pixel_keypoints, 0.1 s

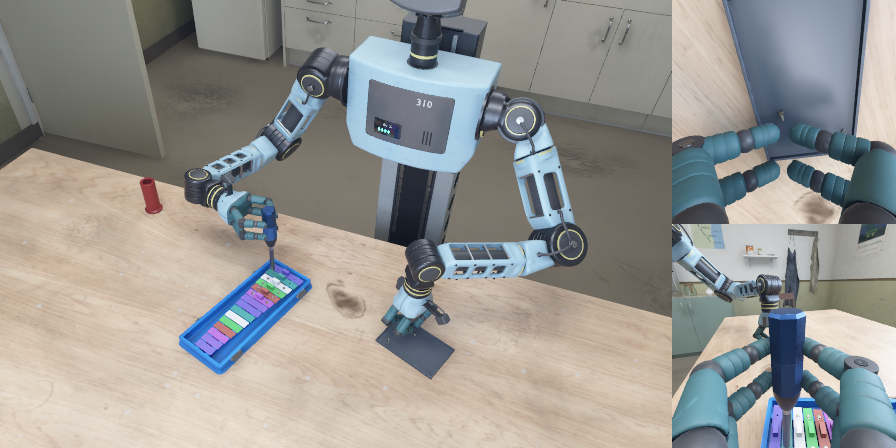R -153 3 1205, 82 43 -38, -57 54 -62, 20, tips 19 -17 128, 19 20 131, -19 20 130, -19 -17 129. L 160 229 1204, -7 70 71, -77 42 -49, 6, tips 19 11 109, 19 -11 109, -19 -11 109, -19 11 109. Base. Camera 987, 3 -74 -67

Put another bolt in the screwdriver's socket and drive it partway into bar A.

R393470502436498498428507506t500522490i500462477m500462478r500534480 L578602503564656502574644505t500500500i500500500m500500500r500501500 B500500500
